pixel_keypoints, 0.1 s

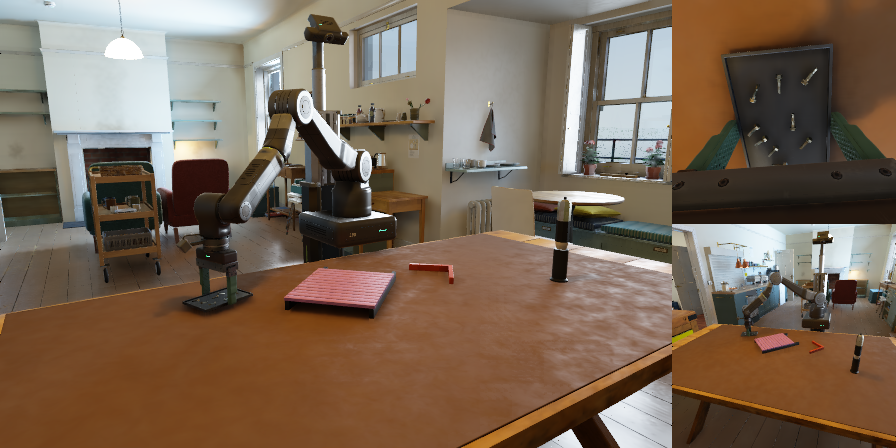R -300 181 1179, 1 98 18, -78 -11 62, 96. Base. Camera 415, -1 -98 -19

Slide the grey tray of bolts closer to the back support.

R385532514403604523373595506 B500500500
